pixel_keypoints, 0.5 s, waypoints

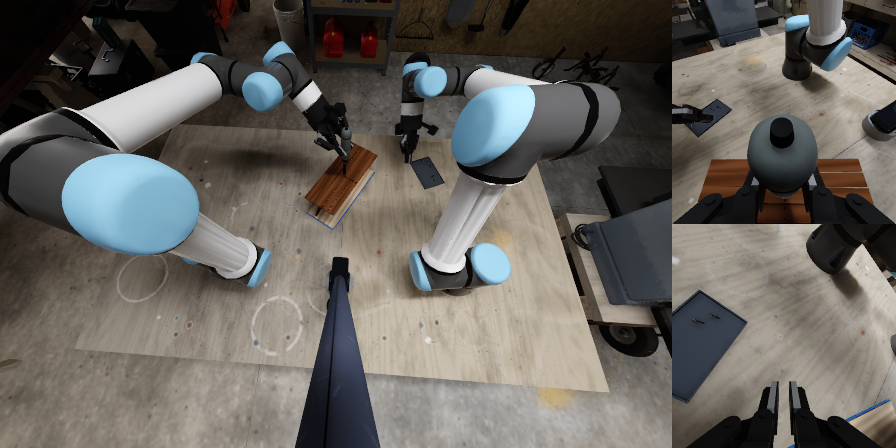R 282 -261 872, 9 85 51, -62 45 -64, 10. L 24 -243 697, 61 63 48, -56 77 -30, 31. Camera 839, 0 -37 -93

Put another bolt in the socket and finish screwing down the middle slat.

R587365484583405515584411515 L482333499504387504509377495
